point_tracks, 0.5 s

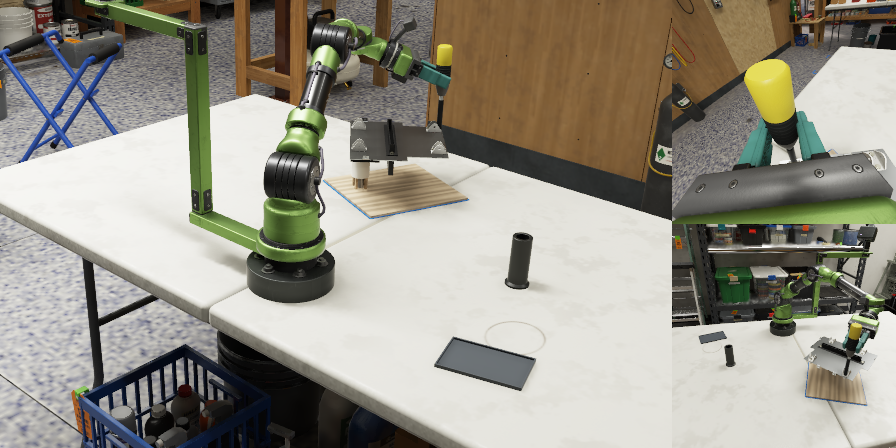R 251 -340 2138, 91 38 17, -1 42 -91, 35. Camera 1618, 3 -90 -43
0: (396.3, 56.8, 2.118)
1: (440.9, 74.8, 2.163)
2: (443.3, 81.3, 2.114)

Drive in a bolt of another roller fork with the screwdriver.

0: (396.5, 55.6, 2.116)
1: (441.2, 74.5, 2.158)
2: (443.1, 79.8, 2.117)
